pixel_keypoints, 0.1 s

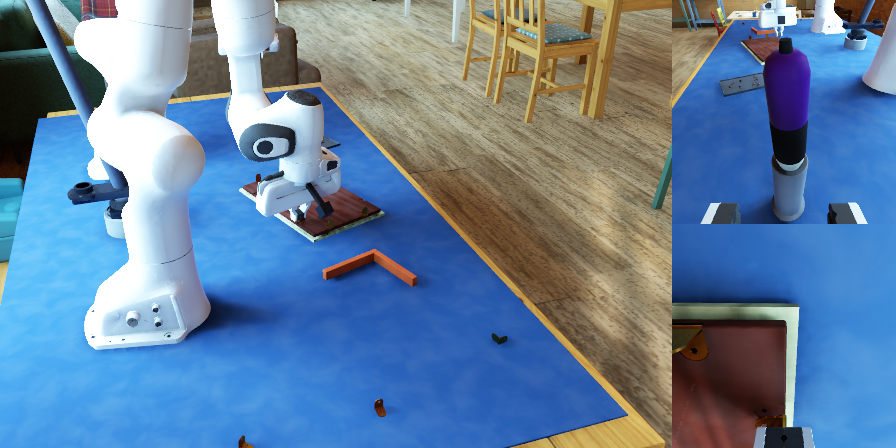R -83 -22 1518, -7 81 59, -80 31 -52, 0. L -278 -550 2236, 18 72 -67, -98 11 -15, 50. Camera 758, -2 -87 -49

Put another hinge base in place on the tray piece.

R464416501465484499459486502 L411218500
